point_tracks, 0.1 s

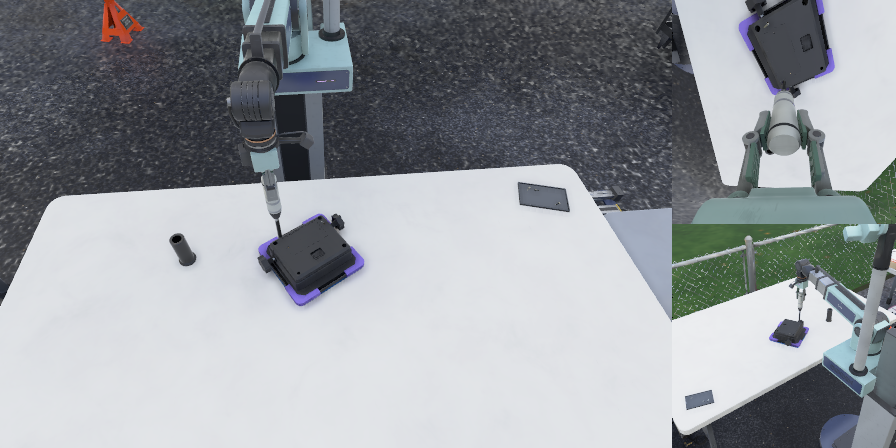R -149 -82 899, 1 63 78, 25 75 -61, 33. Base. Camera 949, 0 -61 -79
0: (261.4, 145.9, 0.806)
1: (267.8, 178.9, 0.916)
2: (271.4, 195.3, 0.883)
base: (0.000, 0.000, 0.000)

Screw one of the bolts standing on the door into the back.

0: (255.4, 152.0, 0.809)
1: (262.7, 185.0, 0.917)
2: (265.1, 198.7, 0.891)
